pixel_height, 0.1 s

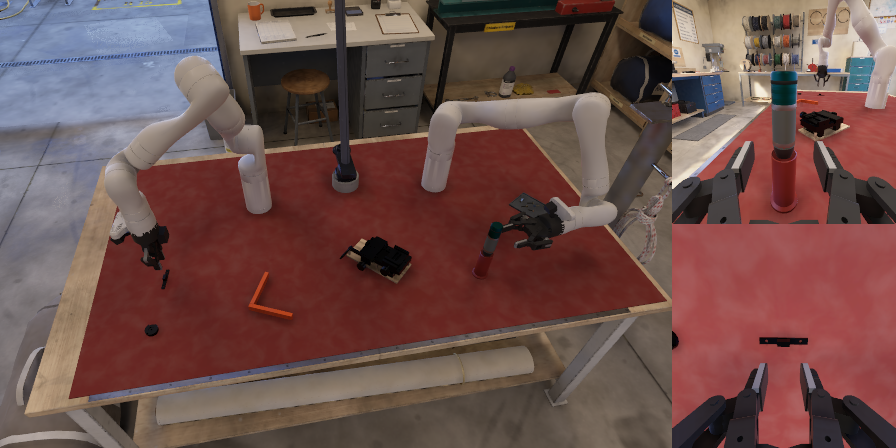R -526 994 837, 0 100 0, -8 0 100, 32. L 521 950 886, -94 0 -34, -34 0 94, 58. Camera 1093, 0 71 70, 100 0 0

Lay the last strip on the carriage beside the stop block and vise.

R155258098499502500500 L513235144
